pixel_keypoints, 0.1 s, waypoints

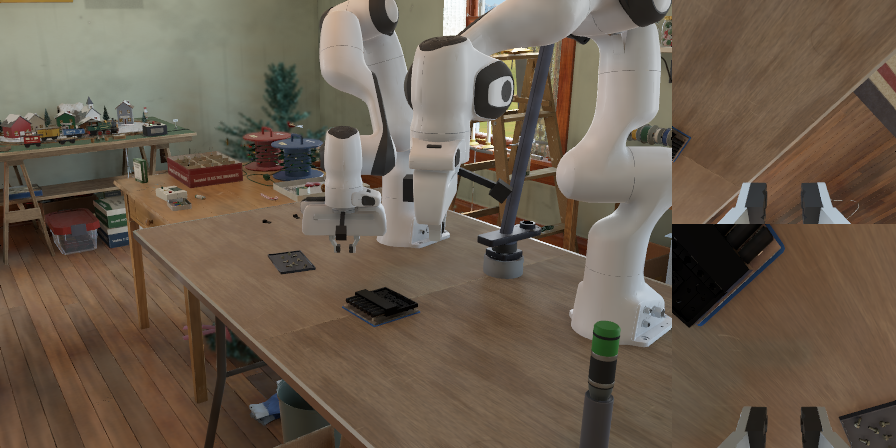R 21 56 1596, 2 96 29, -100 -1 9, 22. L 157 8 1029, 2 96 29, -28 28 -92, 22. Camera 635, -2 -96 -30

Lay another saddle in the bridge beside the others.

R484447525492518521478515529 L602392500598512500601500500
